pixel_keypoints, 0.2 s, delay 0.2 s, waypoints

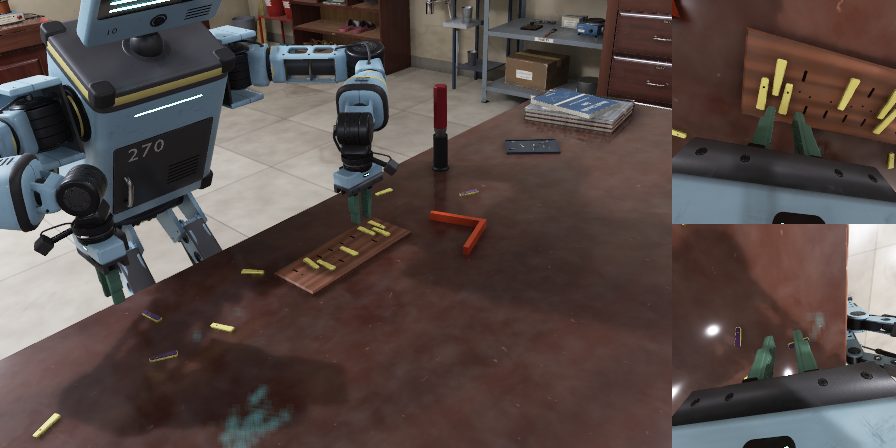R -405 126 1147, 8 87 48, -68 -31 66, 26. L 57 -21 1436, 8 87 48, -70 39 -59, 26. Base. Camera 731, -8 -87 -48

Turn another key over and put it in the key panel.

R261516500284608500273594500 L521411499517489499531477499 B500500500
